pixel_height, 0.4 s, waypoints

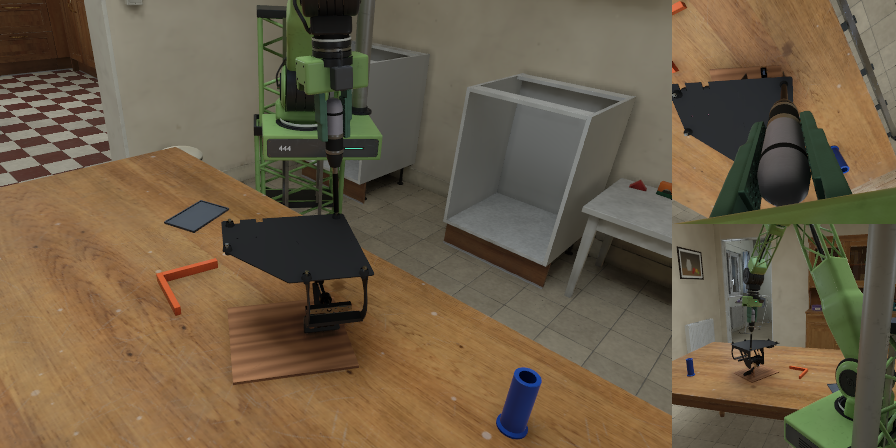R 12 291 836, 8 100 -1, 90 -6 43, 32. Base. Camera 643, 3 48 88, 100 -5 0

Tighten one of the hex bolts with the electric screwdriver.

R333140349500500501468 B500500500
